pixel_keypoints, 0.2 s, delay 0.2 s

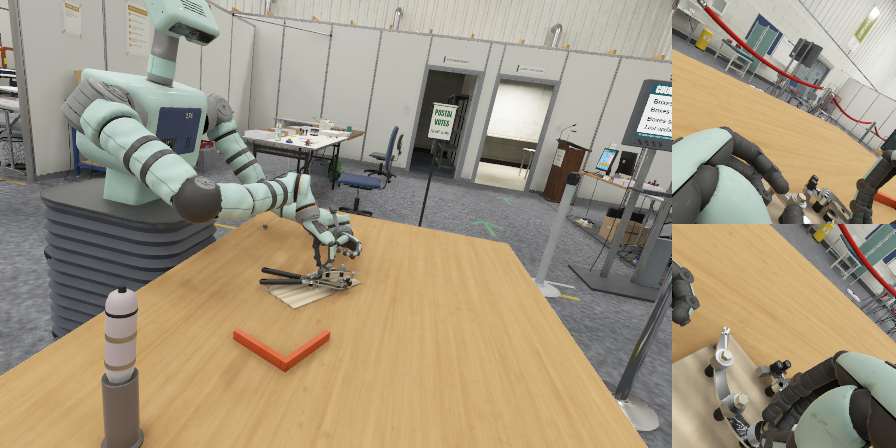R -37 102 981, -14 94 31, 79 29 -54, 3, tips 12 32 104, 20 48 105, 5 47 104. L 14 83 1058, -47 38 -80, -88 -26 39, 5, tips 15 -27 91, 15 -52 92, 6 -36 62. Base. Camera 449, 14 -94 -30

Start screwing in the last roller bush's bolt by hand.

R491492501480554503489561498t500498500i500503500m500503500 L522517500499540502509546499t500500500i500500500m500500500 B500500500
